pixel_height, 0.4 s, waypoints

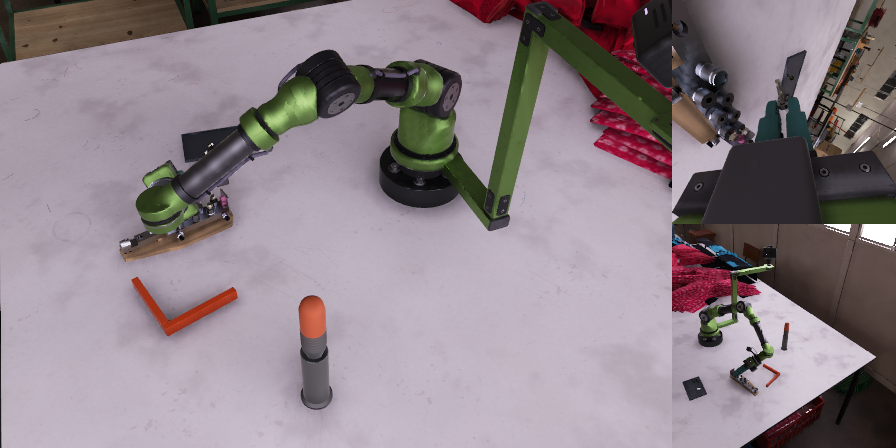R -291 764 887, -11 50 86, -49 -78 39, 11. Camera 858, -1 70 71, 100 1 0

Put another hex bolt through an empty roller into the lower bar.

R177184100525457473497
